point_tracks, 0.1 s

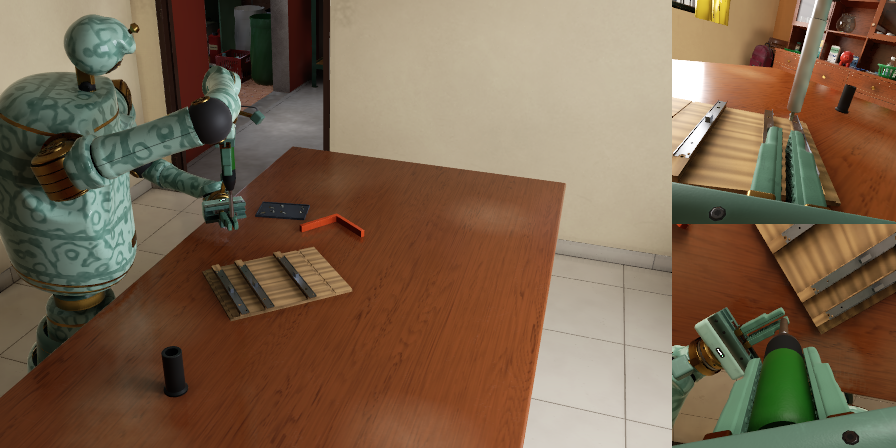R -268 -141 1772, 0 89 45, 10 45 -89, 34. L -269 2 1854, 35 42 -83, -94 15 -32, 6. Base. Camera 937, 1 -89 -45
0: (223.3, 120.0, 1.718)
1: (227.3, 162.2, 1.796)
2: (226.6, 170.5, 1.748)
10: (221.1, 205.2, 1.954)
11: (226.3, 224.6, 1.850)
12: (236.0, 223.1, 1.858)
base: (0.000, 0.000, 0.000)

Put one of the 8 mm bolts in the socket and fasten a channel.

0: (224.7, 120.3, 1.717)
1: (228.5, 165.0, 1.781)
2: (228.2, 168.1, 1.763)
10: (221.3, 204.5, 1.955)
11: (226.2, 224.5, 1.852)
12: (236.7, 222.7, 1.860)
